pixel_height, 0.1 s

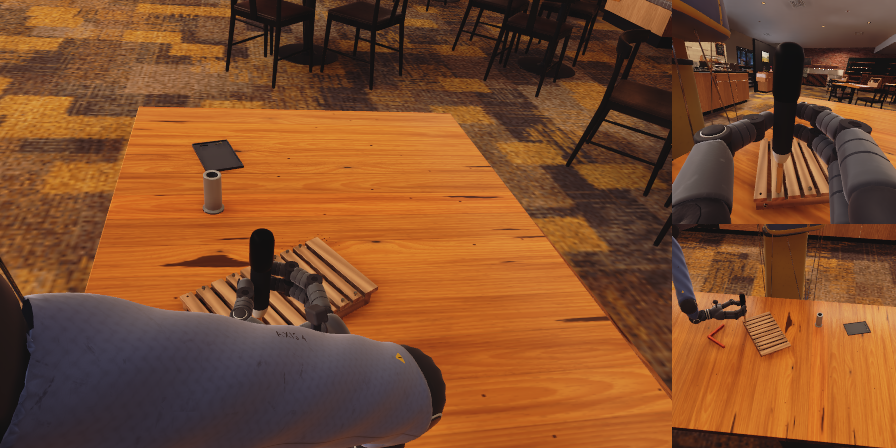R -52 529 570, -56 -2 83, 83 0 56, 23, tips 0 -23 176, 15 22 178, -15 22 178. Base. Camera 708, 6 58 81, 100 -10 0

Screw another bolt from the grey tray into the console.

R262284179500500500485t500522492i500483494m500483494
